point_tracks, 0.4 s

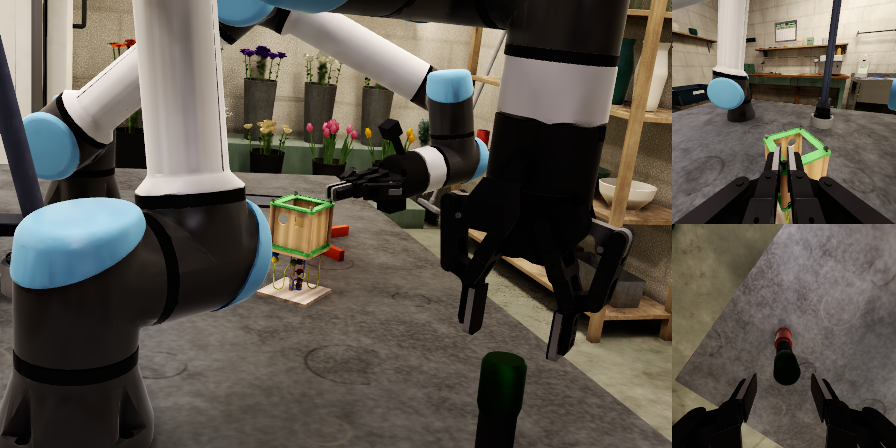R 133 70 590, -10 96 26, -83 -23 51, 59. L 10 -52 1237, -80 22 -56, -60 -26 75, 6. Camera 439, 10 -96 -26
0: (542.5, 158.0, 0.558)
1: (567.3, 333.4, 0.570)
2: (466.6, 302.8, 0.610)
10: (399.7, 175.2, 1.305)
11: (336.3, 187.7, 1.247)
12: (346.5, 191.6, 1.227)

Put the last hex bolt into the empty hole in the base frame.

0: (542.6, 158.0, 0.559)
1: (567.4, 333.3, 0.570)
2: (466.7, 302.8, 0.610)
10: (399.6, 176.5, 1.305)
11: (337.4, 189.6, 1.246)
12: (345.3, 192.6, 1.230)
